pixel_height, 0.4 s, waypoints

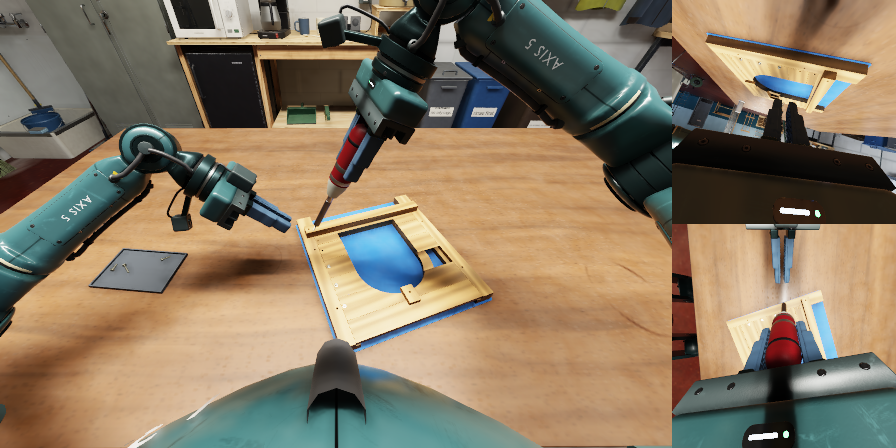R 19 190 323, -41 91 0, -23 -10 97, 34. L -93 301 317, 75 66 0, -10 11 99, 8. Base. Head 0 44. Camera 425, 0 69 72, 100 0 0

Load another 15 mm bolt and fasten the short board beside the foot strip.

R328171216503493470466 L247228111466464519501 B500500500 E501500
